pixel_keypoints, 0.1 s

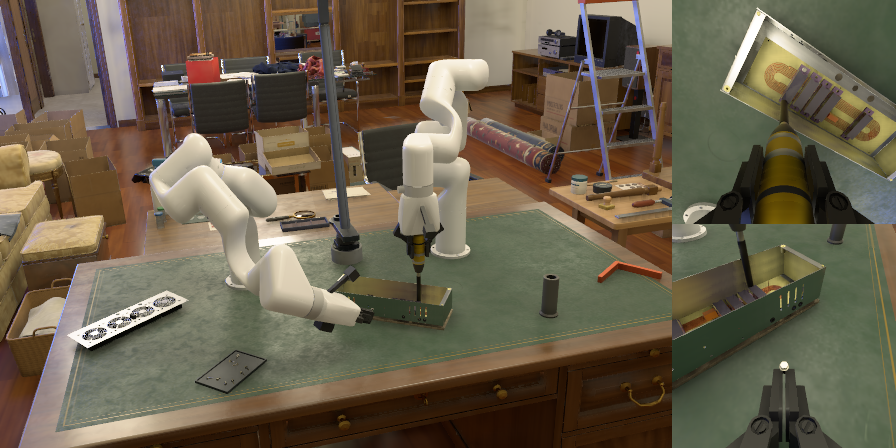R 66 223 1592, 78 26 57, 50 29 -82, 2. L 215 61 1698, 5 93 36, -98 11 -14, 33. Camera 856, -5 -93 -36

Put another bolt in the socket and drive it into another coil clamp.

R487621500525633498527636502 L581473502577537504585536501
